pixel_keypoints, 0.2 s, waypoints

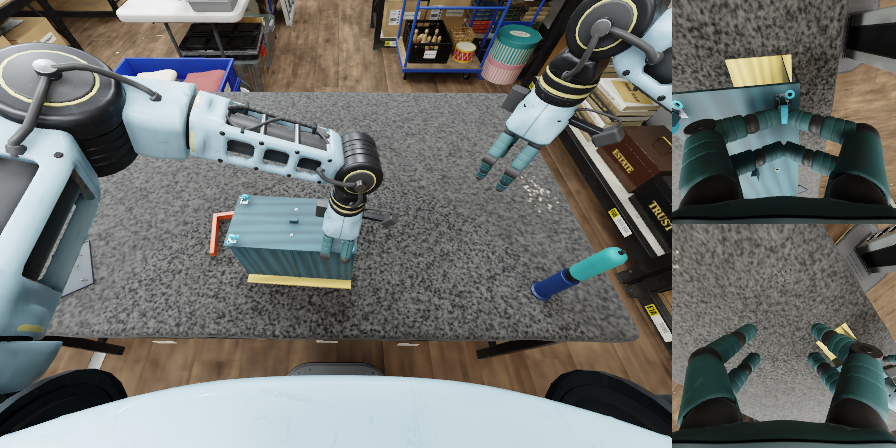R 290 -99 465, 0 53 85, -71 60 -37, 56, tips 18 -36 131, 19 36 131, -19 36 131, -19 -36 131. L 0 42 556, -13 57 81, -14 80 -58, 2, tips 19 9 109, 19 -10 109, -19 -6 107, -19 6 107. Base. Head 0 58. Camera 1442, 0 -53 -85

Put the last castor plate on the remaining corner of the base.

R712319500676396502653432498t500500500i500500500m500500500r500500500 L508478501498536504500526497t500496498i500506496m500503498r500497497 B500500500
